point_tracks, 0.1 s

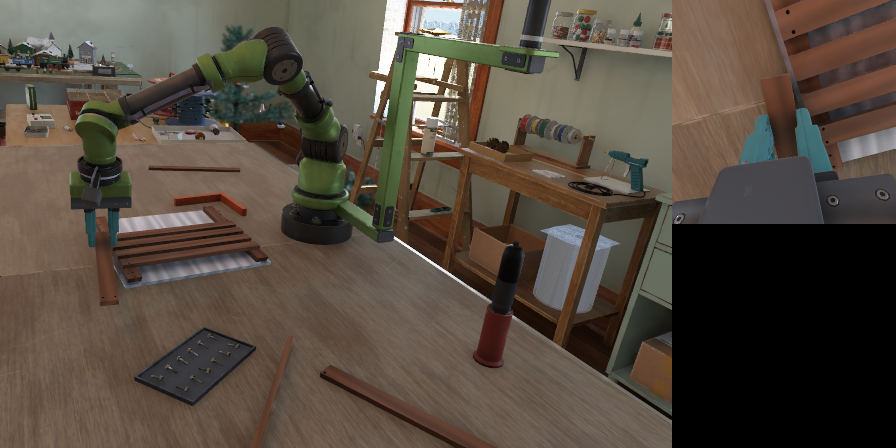R -422 24 977, -19 85 49, 91 -4 42, 25. Camera 476, 11 -93 -36
0: (99.7, 177.0, 0.918)
1: (88.0, 236.9, 0.968)
2: (114.8, 235.6, 0.986)

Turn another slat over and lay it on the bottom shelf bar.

0: (118.1, 169.0, 0.952)
1: (116.9, 226.5, 1.011)
2: (128.2, 226.8, 1.015)
